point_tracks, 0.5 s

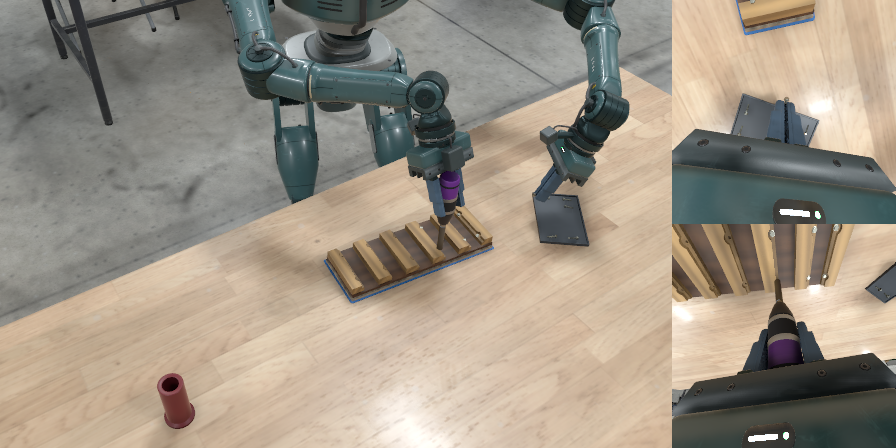R 203 -35 1186, 23 89 40, 82 -40 42, 36. L 415 -61 1330, -38 70 60, -3 -66 75, 2. Base. Camera 949, 1 -72 -70
0: (436.6, 140.9, 1.138)
1: (436.2, 209.6, 1.175)
2: (459.5, 197.5, 1.198)
10: (576.8, 146.8, 1.258)
11: (539.7, 189.4, 1.339)
12: (542.6, 196.3, 1.322)
base: (0.000, 0.000, 0.000)

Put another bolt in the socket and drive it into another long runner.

0: (436.2, 143.8, 1.142)
1: (443.4, 208.1, 1.186)
2: (451.7, 203.8, 1.195)
10: (534.3, 158.5, 1.276)
11: (475.8, 182.9, 1.317)
12: (479.3, 190.8, 1.298)
